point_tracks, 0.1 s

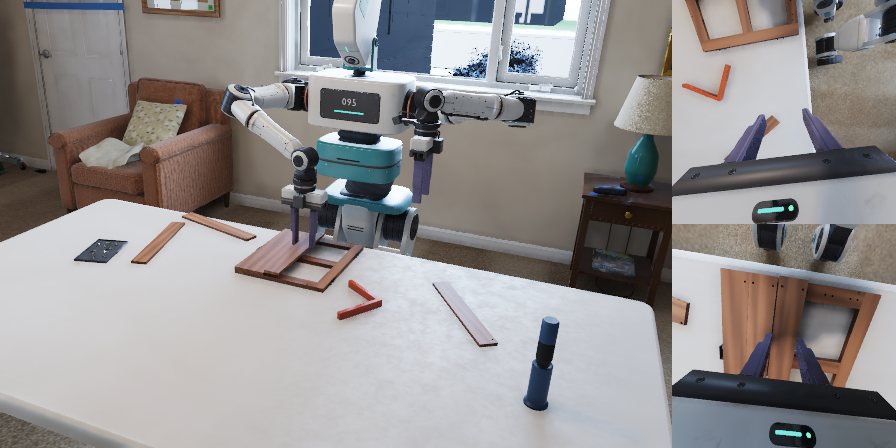R -97 54 1815, -4 93 37, 92 18 -35, 44. L 231 -81 1649, -3 93 37, 40 -33 86, 68. Base. Camera 767, 3 -93 -37
0: (303.4, 203.4, 1.771)
1: (293.1, 239.0, 1.826)
2: (312.4, 243.0, 1.804)
10: (423.5, 150.5, 1.604)
11: (424.2, 188.7, 1.687)
12: (415.2, 198.1, 1.612)
base: (0.000, 0.000, 0.000)

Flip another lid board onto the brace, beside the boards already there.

0: (302.6, 204.2, 1.772)
1: (294.3, 240.1, 1.825)
2: (309.6, 243.3, 1.808)
10: (423.5, 150.5, 1.605)
11: (424.1, 188.7, 1.687)
12: (415.2, 198.0, 1.612)
